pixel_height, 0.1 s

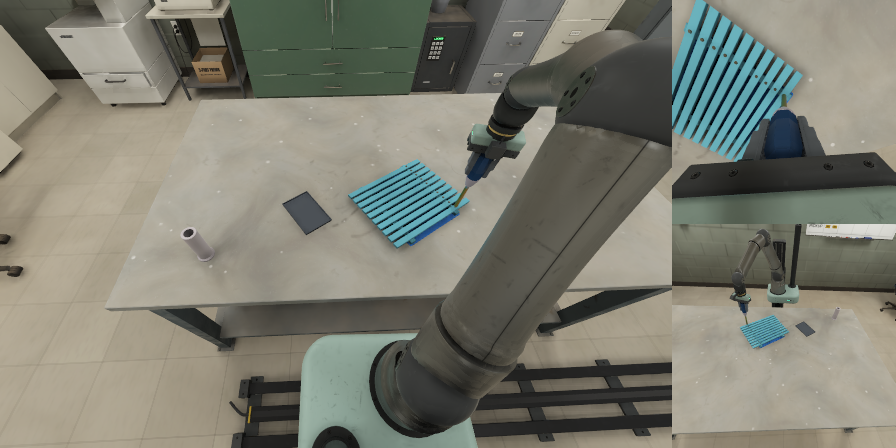R 378 492 520, 0 100 1, 96 1 -28, 33. Base. Camera 670, 0 82 57, 100 0 0

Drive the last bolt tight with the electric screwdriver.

R475171172500500500490
